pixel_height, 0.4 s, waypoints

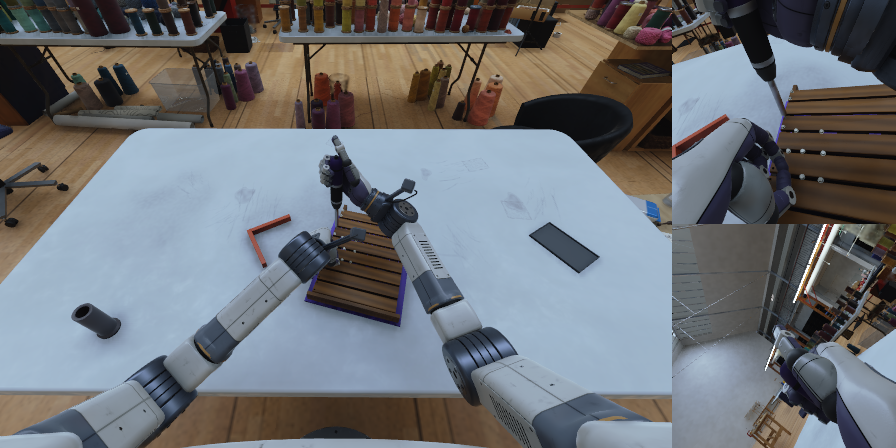R -50 393 492, -94 -27 -19, -12 -23 96, 0, tips 66 96 78, 21 39 80, 5 38 77, -11 36 73, -29 45 71. L -1 595 400, 34 94 8, 24 0 -97, 0, tips 18 -41 106, 20 -52 107, 7 -45 62, -10 -43 56, -22 -42 51. Base. Head 0 49. Camera 648, 0 76 65, 100 0 0

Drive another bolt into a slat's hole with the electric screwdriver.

R312172250500500500500t498499502i500501497m500501493r500502494l500500499 L334256054500501500500t501495497i500505498m500500500r500500500l500500500 B500501500 E501500
